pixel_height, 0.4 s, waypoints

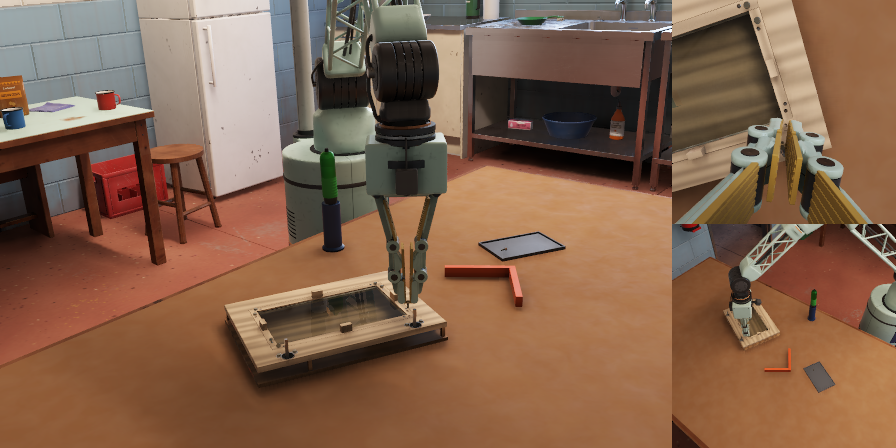R 89 489 1011, -1 100 -4, 100 0 -7, 5. Base. Camera 574, -2 35 94, 100 5 0

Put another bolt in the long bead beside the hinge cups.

R407293066500500501495 B499500500
